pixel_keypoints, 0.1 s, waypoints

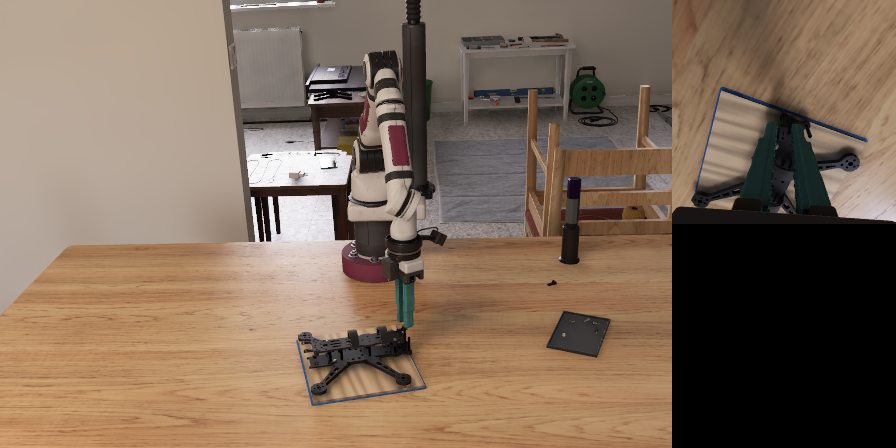R 135 185 1511, 5 92 38, 43 33 -84, 14. Camera 830, -6 -92 -38

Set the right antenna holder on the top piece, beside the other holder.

R567553497563629498572641498
